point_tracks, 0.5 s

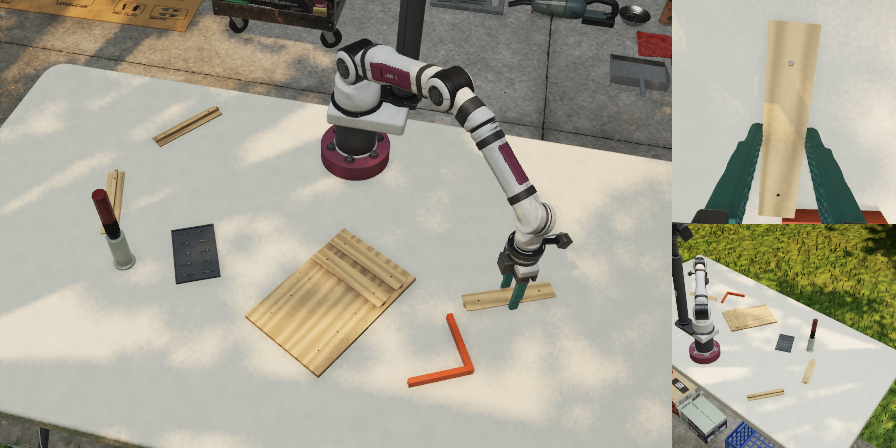R 357 145 1435, 1 64 77, 18 76 -63, 38. Camera 1241, 1 -63 -77
0: (520.3, 258.5, 1.342)
1: (504.1, 282.1, 1.453)
2: (513.5, 305.3, 1.416)

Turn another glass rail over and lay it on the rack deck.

0: (456.3, 253.0, 1.335)
1: (448.5, 284.0, 1.434)
2: (448.2, 292.1, 1.422)
